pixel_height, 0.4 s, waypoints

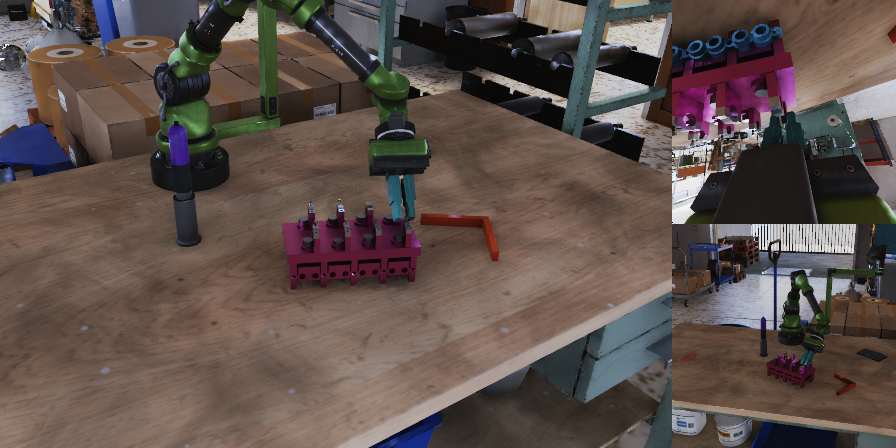R 125 521 960, 10 74 -67, 99 -1 13, 11. Camera 631, 1 49 87, 100 -2 0

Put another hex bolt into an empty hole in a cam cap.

R403207119
